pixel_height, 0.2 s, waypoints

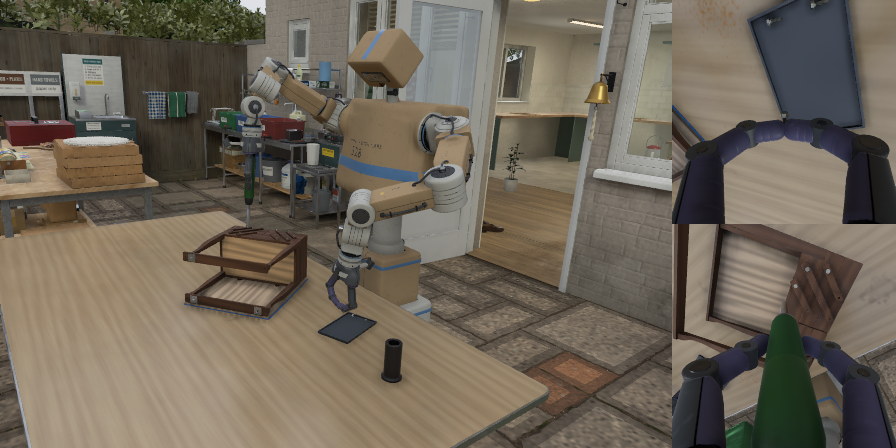R -255 328 1548, -3 100 -8, 1 8 100, 23, tips 0 -19 145, 0 20 146. L 26 589 1245, -16 96 21, 61 26 -75, 0, tips 0 7 129, 0 -6 129. Base. Camera 654, 1 28 96, 100 -4 0

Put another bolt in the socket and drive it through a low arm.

R259184327490485504485t500527486i500461477 L336303069510483500500t500490493i500516489 B500500500
